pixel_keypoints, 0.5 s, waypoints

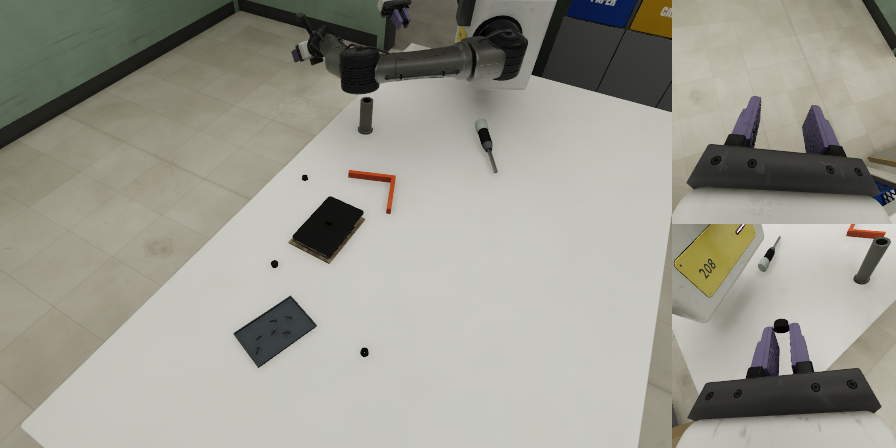R 222 -673 1512, 35 91 -24, -92 28 -26, 17. L -112 -586 1560, -48 -12 87, 82 -41 40, 53. Base. Camera 865, 0 -67 -74

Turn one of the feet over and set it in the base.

R529166498544207496539209499 L503235477491244475479239477
